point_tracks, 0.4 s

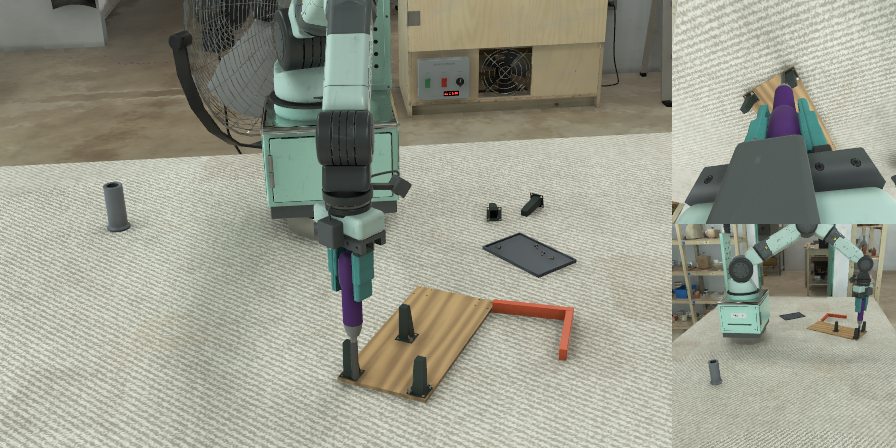R 22 88 1400, 4 90 42, -69 -28 67, 35. Camera 840, -4 -91 -42
0: (347.3, 207.8, 1.349)
1: (364.3, 290.8, 1.382)
2: (337.4, 278.4, 1.418)

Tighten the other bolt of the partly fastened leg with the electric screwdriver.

0: (347.7, 210.9, 1.352)
1: (362.4, 292.4, 1.388)
2: (340.5, 282.2, 1.418)
